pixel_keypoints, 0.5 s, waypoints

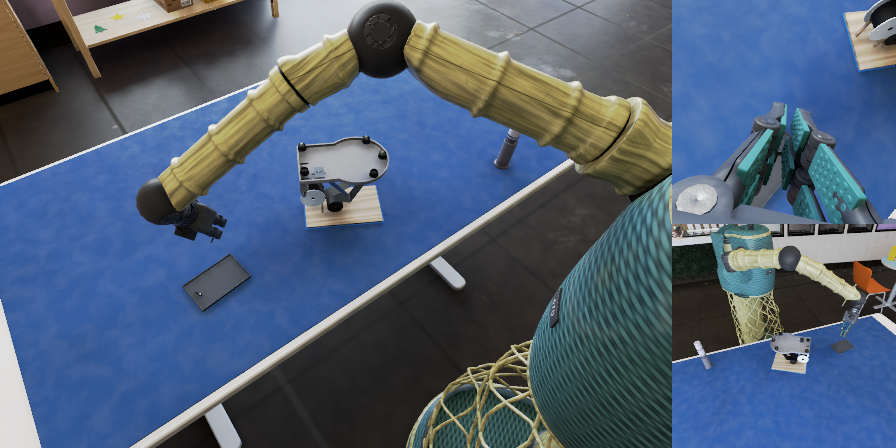R -285 6 1023, 16 20 97, 94 28 -21, 8. Base. Camera 981, 0 -61 -79

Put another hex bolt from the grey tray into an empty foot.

R369472469398450462405454463 B500500500
